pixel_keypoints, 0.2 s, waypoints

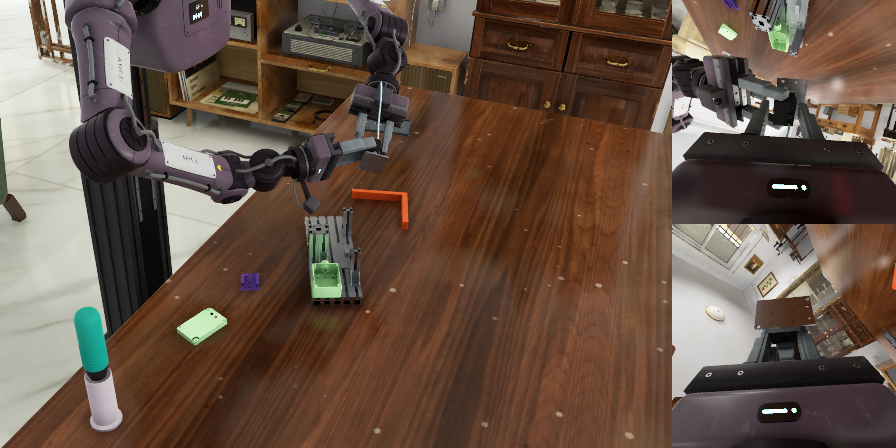R 58 -147 1389, 92 -23 32, -22 38 90, 35. L 69 -153 1396, -18 89 -41, 96 25 13, 41. Base. Camera 873, 4 -84 -54

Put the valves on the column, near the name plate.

R472405500530382511527390489 L543308500539385498529381502 B500500500
